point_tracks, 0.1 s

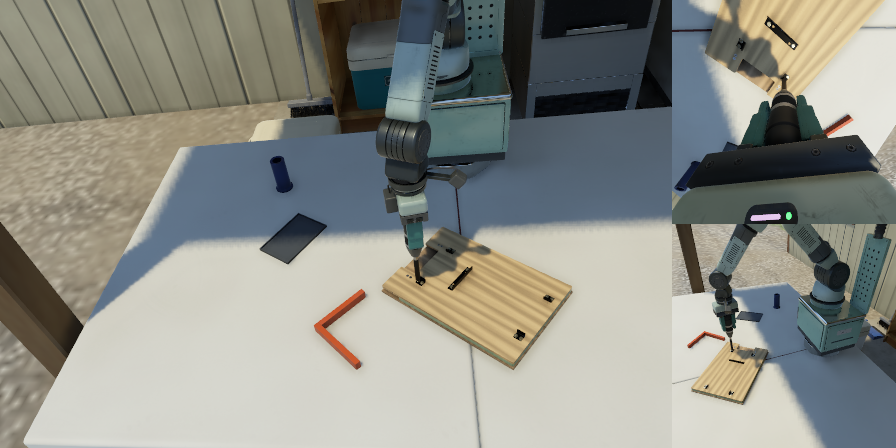R 151 20 1040, 17 72 67, 7 67 -74, 36. Camera 1654, -16 -73 -67
0: (407.6, 185.9, 0.960)
1: (410.3, 223.8, 1.061)
2: (415.3, 243.4, 1.020)

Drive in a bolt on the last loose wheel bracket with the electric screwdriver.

0: (407.9, 186.0, 0.960)
1: (411.6, 230.2, 1.048)
2: (413.4, 237.3, 1.033)
